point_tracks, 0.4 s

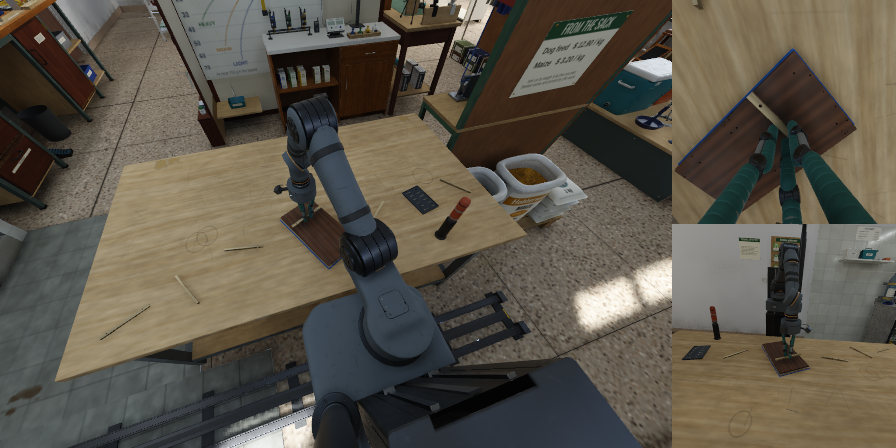R -123 -35 941, -1 56 83, -69 -60 40, 18. Base. Camera 807, 0 -56 -83
0: (302.6, 195.8, 0.842)
1: (308.7, 217.5, 0.933)
2: (303.0, 212.2, 0.949)
base: (0.000, 0.000, 0.000)

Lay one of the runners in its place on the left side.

0: (302.7, 196.8, 0.846)
1: (308.5, 218.0, 0.938)
2: (303.4, 213.2, 0.952)
